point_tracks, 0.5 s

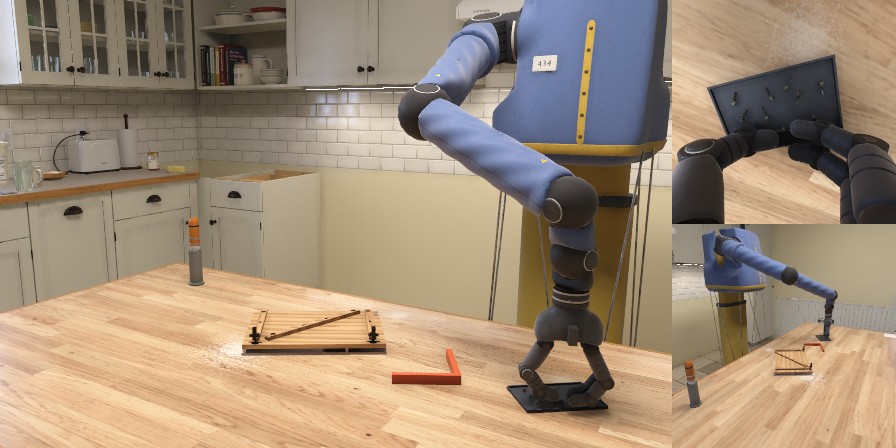R 403 313 1077, 0 98 19, 98 3 -19, 12, tips 0 -18 159, 15 16 160, -15 16 160. Base. Camera 523, 0 -98 -19
0: (566.9, 335.5, 1.055)
1: (552.9, 399.0, 1.080)
2: (571.7, 400.5, 1.074)
3: (0.000, -0.018, 0.159)
4: (0.015, 0.016, 0.160)
5: (-0.015, 0.016, 0.160)
base: (0.000, 0.000, 0.000)

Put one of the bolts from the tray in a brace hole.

0: (566.5, 337.5, 1.056)
1: (552.6, 400.8, 1.081)
2: (571.2, 402.4, 1.075)
3: (0.000, -0.018, 0.158)
